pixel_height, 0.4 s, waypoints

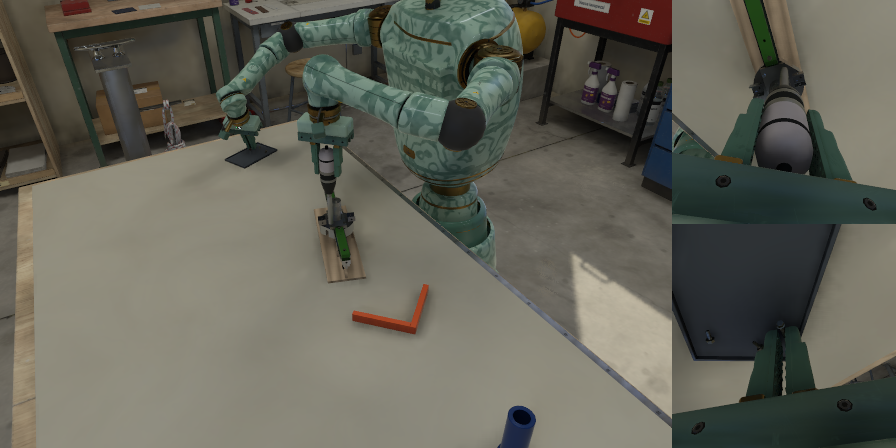R -321 761 1572, 11 93 36, -95 0 31, 5. L -46 558 1014, -1 100 1, -94 -1 34, 36. Base. Camera 779, -3 57 82, 100 5 0

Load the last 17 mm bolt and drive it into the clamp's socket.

R250145015499499500495 L327169218500500499465 B500500500
